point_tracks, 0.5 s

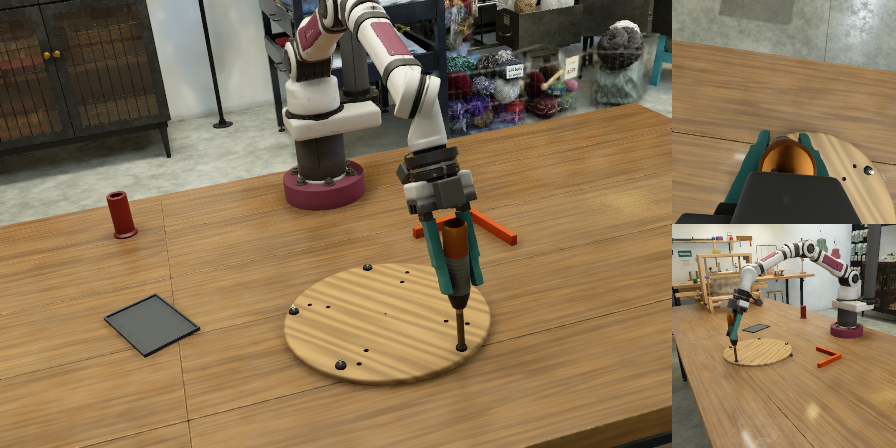R 162 73 952, 24 97 6, -94 25 -23, 33. Camera 634, -10 -89 -45
0: (438.4, 189.7, 0.945)
1: (477.9, 274.1, 0.958)
2: (441.4, 284.9, 0.946)

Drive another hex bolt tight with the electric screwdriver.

0: (426.7, 192.4, 0.939)
1: (460.2, 278.2, 0.952)
2: (446.3, 283.2, 0.948)
